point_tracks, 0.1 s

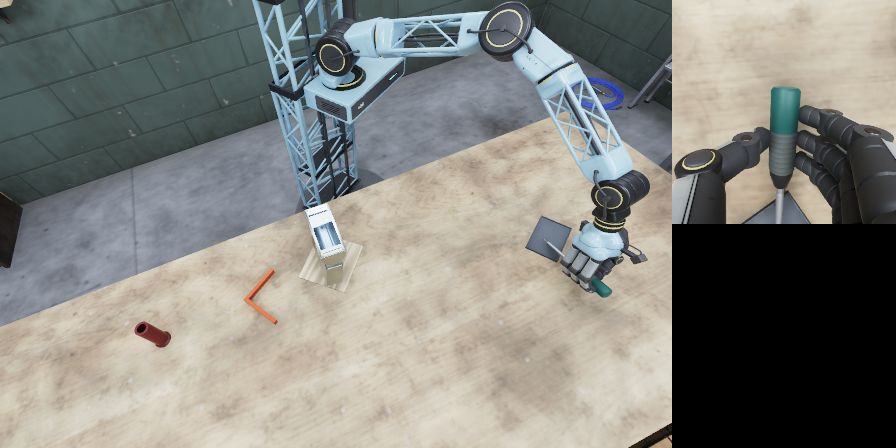R 712 147 917, 19 81 56, -96 27 -7, 25, tips 0 -26 175, 30 23 178, 0 23 178, -30 22 178. Base. Camera 970, -10 -56 -82
0: (600.6, 242.2, 0.850)
1: (596.5, 273.1, 0.919)
2: (581.9, 277.7, 0.915)
3: (0.000, -0.026, 0.175)
4: (0.030, 0.023, 0.178)
5: (0.000, 0.023, 0.178)
6: (-0.030, 0.022, 0.178)
base: (0.000, 0.000, 0.000)

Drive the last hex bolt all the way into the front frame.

0: (596.2, 237.8, 0.858)
1: (590.0, 269.5, 0.926)
2: (580.4, 272.5, 0.924)
3: (0.000, -0.004, 0.167)
4: (0.030, 0.010, 0.174)
5: (0.000, 0.012, 0.174)
6: (-0.030, 0.009, 0.173)
